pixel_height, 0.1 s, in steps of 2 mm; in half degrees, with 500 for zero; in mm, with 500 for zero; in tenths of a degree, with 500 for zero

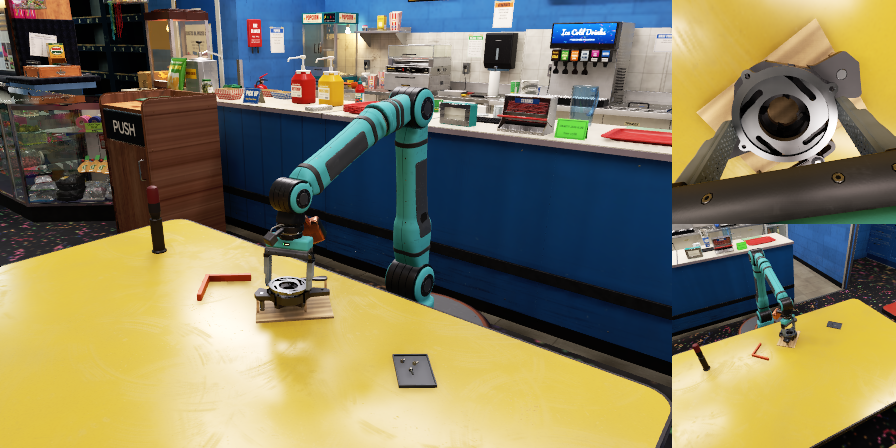R -121 583 1237, -5 99 -9, -96 -2 26, 98. Base. Camera 1424, 0 33 95, 100 0 0

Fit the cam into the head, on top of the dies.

R288283418499499500487 B500500500
